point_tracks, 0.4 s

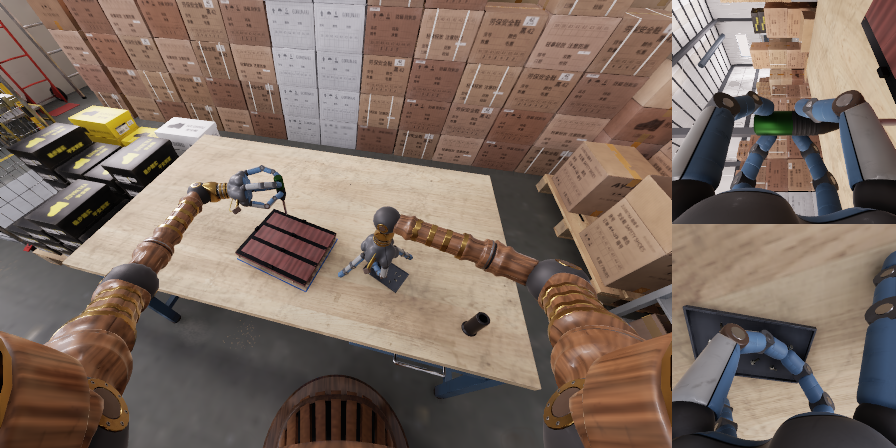R 152 168 943, 0 64 77, -26 -74 62, 0, tips 0 -7 161, 139 0 164, 0 8 161, -144 0 160. L -219 -146 921, 99 -13 11, 11 99 11, 43, tips 0 33 177, 32 1 177, -2 -30 177, -31 -1 177. Base. Head 0 50. Camera 835, 0 -64 -77
0: (378.5, 249.2, 0.851)
1: (375.2, 268.6, 0.937)
2: (373.3, 264.2, 0.950)
3: (0.000, -0.007, 0.161)
4: (0.139, 0.000, 0.164)
5: (0.000, 0.008, 0.161)
6: (-0.144, 0.000, 0.160)
10: (244.6, 187.8, 0.908)
11: (278.3, 192.7, 0.925)
12: (275.9, 175.9, 0.918)
13: (0.000, 0.033, 0.177)
14: (0.032, 0.001, 0.177)
15: (-0.002, -0.030, 0.177)
16: (-0.031, -0.001, 0.177)
base: (0.000, 0.000, 0.000)
head: (0.001, 0.874)

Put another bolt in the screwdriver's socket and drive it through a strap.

0: (378.8, 248.0, 0.845)
1: (375.5, 267.7, 0.931)
2: (373.6, 263.3, 0.943)
3: (0.000, -0.007, 0.162)
4: (0.140, 0.000, 0.162)
5: (0.000, 0.006, 0.161)
6: (-0.140, 0.000, 0.163)
10: (244.6, 187.7, 0.907)
11: (278.0, 190.7, 0.923)
12: (276.2, 177.7, 0.918)
13: (-0.003, 0.009, 0.164)
14: (0.000, -0.018, 0.158)
15: (0.017, 0.003, 0.156)
16: (0.002, 0.018, 0.157)
head: (-0.002, 0.875)
